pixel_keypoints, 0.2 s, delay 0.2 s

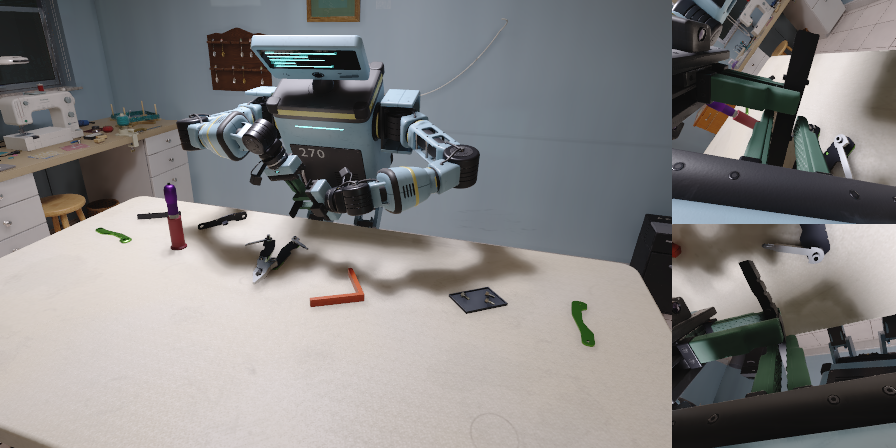R -96 -88 1259, 49 67 55, -74 -1 67, 7. L -100 -64 1243, -75 -1 66, 49 67 56, 24. Base. Camera 601, 0 -91 -40

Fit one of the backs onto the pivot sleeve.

R442406500468453502464453498 L496463499470476503459453495 B500500500
